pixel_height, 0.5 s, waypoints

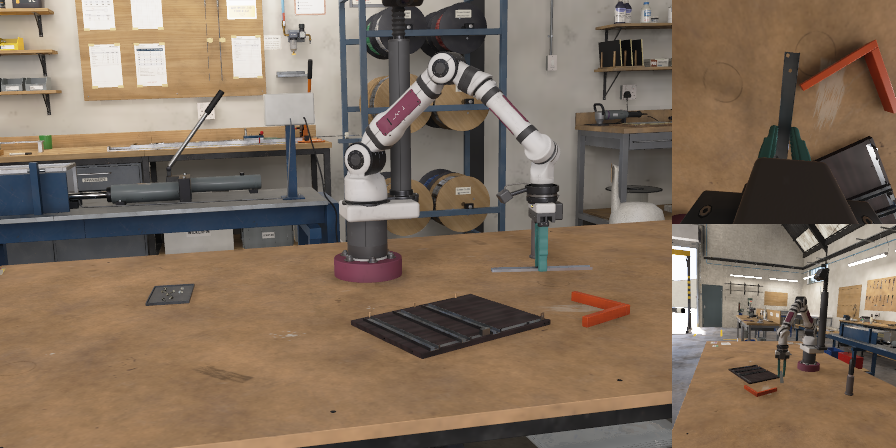R 429 373 1490, 1 100 0, -5 0 -100, 17. Camera 447, -1 18 98, 100 3 0

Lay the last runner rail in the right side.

R508276067499566501483
